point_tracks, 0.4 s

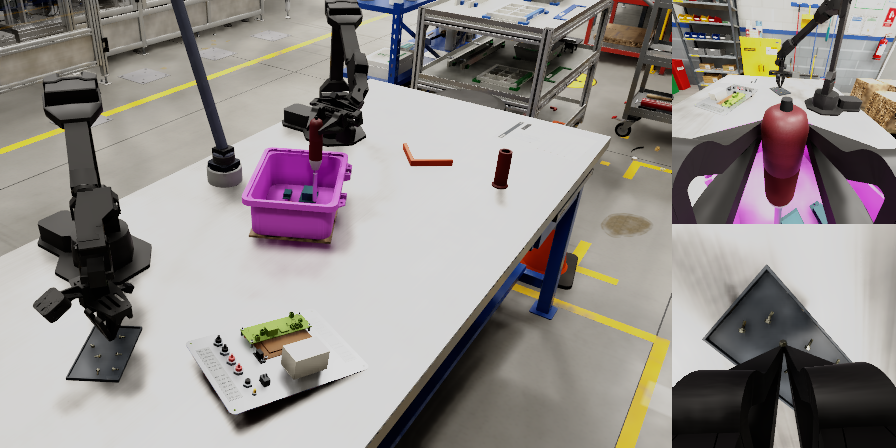R -429 212 1206, -4 87 50, 74 36 -57, 2. L -51 -236 1600, -57 59 -57, -82 -32 48, 35. Camera 852, 3 -86 -52
0: (98.5, 282.9, 1.146)
1: (104.8, 332.4, 1.212)
2: (111.0, 337.6, 1.199)
10: (341.5, 105.5, 1.668)
11: (305.9, 126.2, 1.613)
12: (323.5, 131.7, 1.587)

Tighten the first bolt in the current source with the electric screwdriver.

0: (98.5, 283.0, 1.146)
1: (105.1, 332.6, 1.211)
2: (110.8, 337.5, 1.200)
10: (341.5, 106.2, 1.670)
11: (307.6, 127.4, 1.613)
12: (321.9, 131.8, 1.591)
